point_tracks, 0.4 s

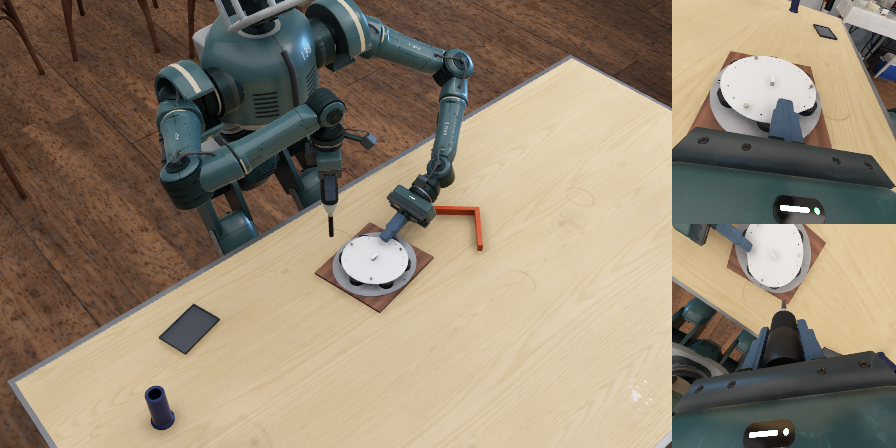R -14 -77 1728, 3 71 71, 8 70 -71, 37. L 118 28 1937, -65 74 -20, -71 -49 51, 0. Base. Camera 1432, -2 -71 -71
0: (326.5, 142.0, 1.643)
1: (327.3, 177.4, 1.748)
2: (329.4, 195.6, 1.708)
10: (417.0, 197.8, 1.960)
11: (381.9, 232.7, 1.942)
12: (388.1, 236.9, 1.932)
base: (0.000, 0.000, 0.000)

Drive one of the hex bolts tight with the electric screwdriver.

0: (348.1, 133.0, 1.690)
1: (348.0, 169.3, 1.792)
2: (350.1, 183.8, 1.758)
10: (416.9, 198.6, 1.963)
11: (382.0, 233.8, 1.946)
12: (388.3, 238.0, 1.936)
